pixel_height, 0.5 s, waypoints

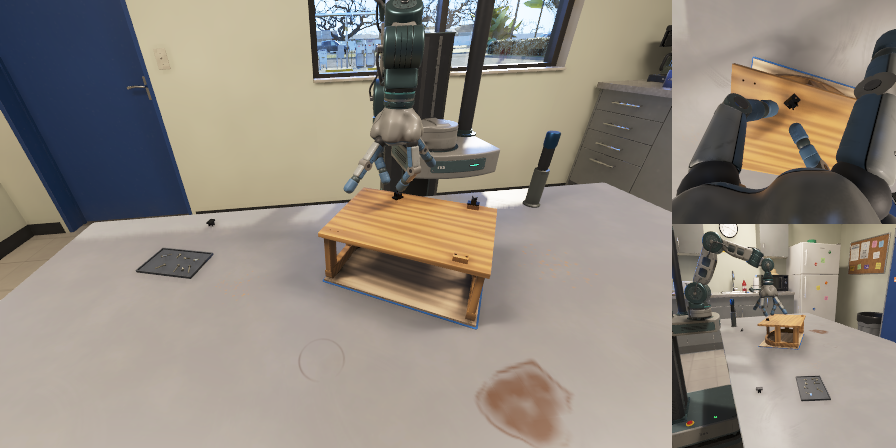R 120 268 644, -1 100 0, 56 0 -83, 28, tips 0 -23 157, 124 0 138, 0 24 158, -124 0 138. Base. Camera 448, -2 51 86, 100 4 0

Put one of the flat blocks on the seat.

R397185164500502499499t500500500m500500500r500500500 B500500500
